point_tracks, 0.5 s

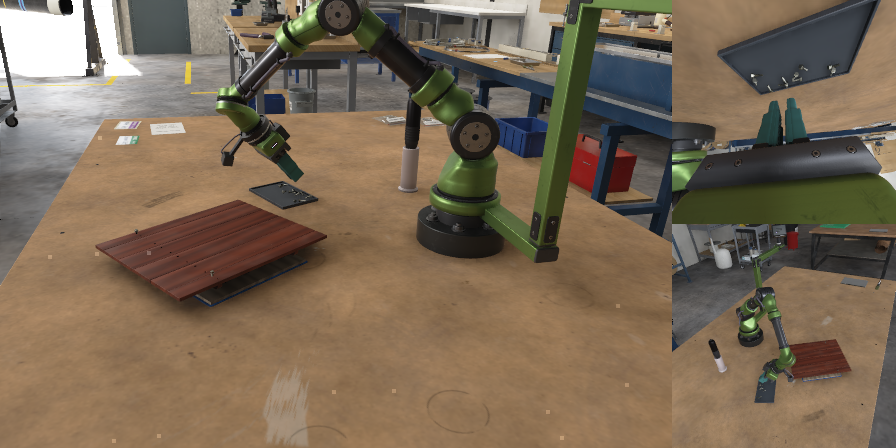R -95 -115 1265, 53 60 60, -50 -35 79, 11. Camera 459, 2 -92 -40
0: (260.6, 135.1, 1.194)
1: (296.1, 173.8, 1.253)
2: (290.1, 170.1, 1.278)

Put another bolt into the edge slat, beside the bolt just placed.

0: (255.9, 143.7, 1.240)
1: (293.2, 181.4, 1.283)
2: (290.3, 177.2, 1.311)
